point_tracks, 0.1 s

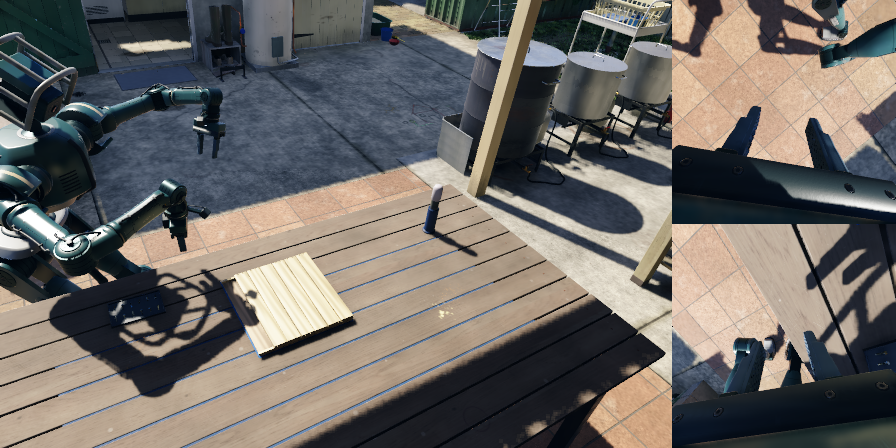R -481 55 1534, -8 70 71, 21 71 -68, 47. L -480 -265 1819, -17 91 36, -91 -29 29, 54. Base. Camera 1104, 6 -79 -61
0: (176.4, 213.0, 1.449)
1: (182.1, 232.8, 1.556)
2: (182.0, 248.2, 1.511)
10: (208.9, 120.1, 1.775)
11: (198.1, 149.6, 1.830)
12: (214.8, 154.5, 1.808)
base: (0.000, 0.000, 0.000)

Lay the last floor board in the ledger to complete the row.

0: (176.5, 213.0, 1.449)
1: (182.2, 232.7, 1.557)
2: (182.1, 248.1, 1.512)
10: (209.1, 120.1, 1.776)
11: (198.2, 149.6, 1.830)
12: (214.9, 154.5, 1.809)
base: (-0.011, -0.019, 0.037)
